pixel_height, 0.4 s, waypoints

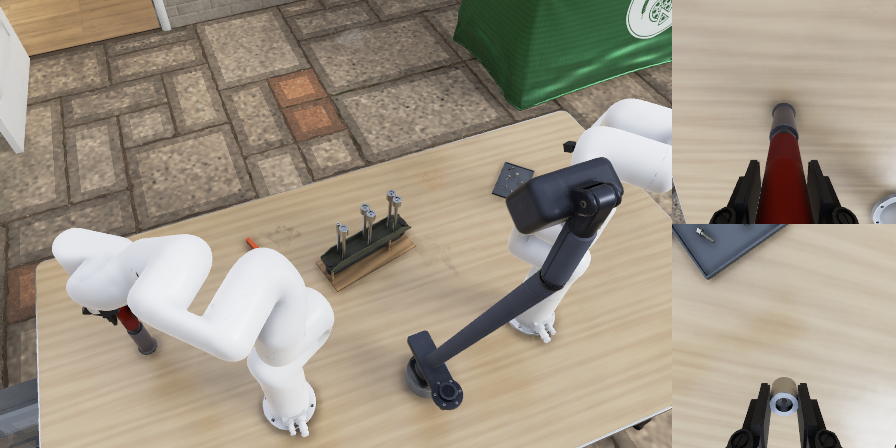R 681 1138 989, 0 100 0, 84 0 54, 23. L -512 1066 569, 0 100 0, 94 0 35, 41. Camera 1256, -2 80 61, 100 2 0

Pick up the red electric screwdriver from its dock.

R552168146500500500478 L121311191500500500459
